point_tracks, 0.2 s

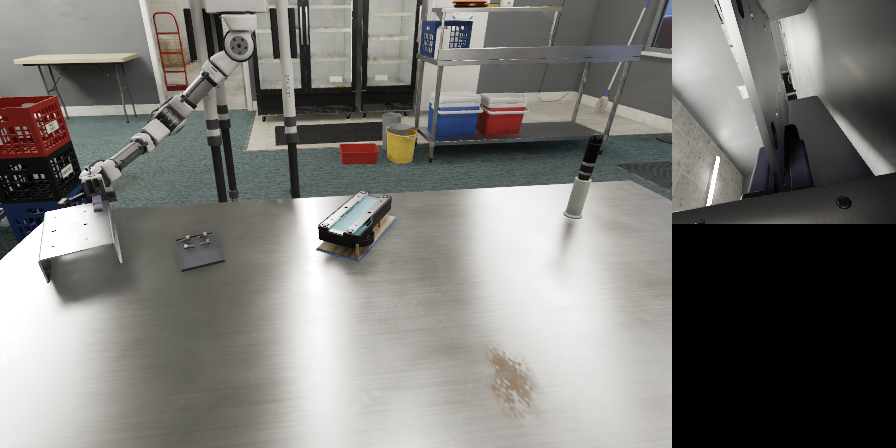R -602 -33 1029, 49 44 -75, -1 87 50, 4. Base. Camera 520, -1 -88 -47
0: (96.0, 192.3, 1.120)
1: (96.9, 206.0, 1.023)
2: (99.5, 214.3, 1.035)
base: (0.000, 0.000, 0.000)

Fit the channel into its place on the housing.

0: (96.0, 188.8, 1.116)
1: (96.2, 203.1, 1.020)
2: (98.4, 210.1, 1.030)
